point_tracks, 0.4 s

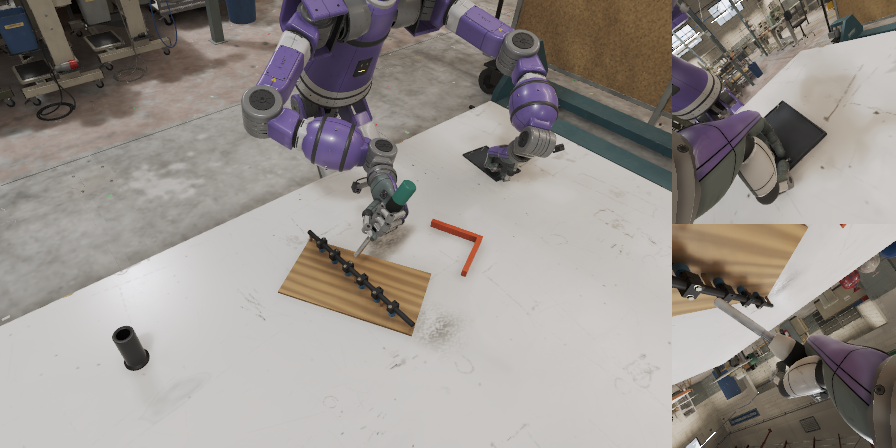R 63 9 911, -54 41 -73, 72 67 -16, 0, tips 35 64 103, 20 38 68, 6 37 67, -9 34 61. L 472 -137 1354, -1 71 71, 30 68 -67, 1, tips 17 -36 105, 18 -59 108, 7 -44 74, -10 -40 66. Base. Camera 1596, 1 -72 -69
0: (394.8, 204.1, 0.999)
1: (363.5, 224.1, 0.913)
2: (371.0, 231.0, 0.909)
3: (0.035, 0.064, 0.103)
4: (0.020, 0.038, 0.068)
5: (0.006, 0.037, 0.067)
6: (-0.009, 0.034, 0.061)
10: (508.8, 141.5, 1.269)
11: (499.2, 177.9, 1.347)
12: (495.5, 173.6, 1.361)
13: (0.017, -0.036, 0.105)
14: (0.018, -0.059, 0.108)
15: (0.007, -0.044, 0.074)
16: (-0.010, -0.040, 0.066)
base: (0.000, 0.000, 0.000)

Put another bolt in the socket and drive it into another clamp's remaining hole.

0: (395.5, 203.1, 0.998)
1: (364.2, 223.3, 0.912)
2: (371.7, 230.2, 0.909)
3: (0.034, 0.064, 0.102)
4: (0.021, 0.046, 0.057)
5: (0.005, 0.045, 0.060)
6: (-0.011, 0.044, 0.053)
10: (508.6, 141.5, 1.269)
11: (499.4, 178.3, 1.346)
12: (494.8, 173.0, 1.363)
13: (0.017, -0.033, 0.108)
15: (0.007, -0.044, 0.073)
